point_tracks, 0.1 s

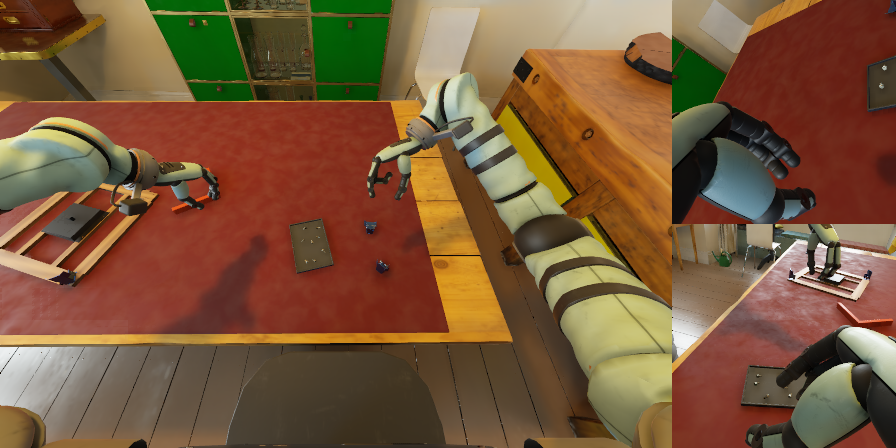R 101 -62 459, -7 94 33, -99 -10 7, 24, tips 13 14 104, 13 65 106, 5 37 62. L -275 -51 474, 0 55 84, -57 69 -45, 19, tips 13 -23 105, 18 -55 105, 4 -56 105. Base. Head 0 46. Camera 541, 0 -55 -84
0: (393.7, 129.5, 0.420)
1: (395.1, 193.6, 0.458)
2: (373.5, 191.6, 0.461)
3: (0.013, 0.014, 0.104)
4: (0.013, 0.065, 0.106)
5: (0.005, 0.037, 0.062)
10: (170.2, 152.8, 0.374)
11: (197.3, 204.9, 0.465)
12: (212.8, 192.9, 0.483)
13: (0.013, -0.023, 0.105)
14: (0.018, -0.055, 0.105)
15: (0.004, -0.056, 0.105)
base: (0.000, 0.000, 0.000)
head: (-0.002, 0.802)

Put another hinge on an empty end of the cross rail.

0: (393.1, 131.4, 0.425)
1: (394.5, 194.6, 0.463)
2: (373.1, 192.6, 0.466)
4: (0.013, 0.064, 0.106)
10: (170.1, 152.8, 0.374)
11: (197.2, 204.9, 0.465)
12: (212.7, 192.9, 0.483)
13: (0.013, -0.024, 0.105)
head: (-0.004, 0.802)
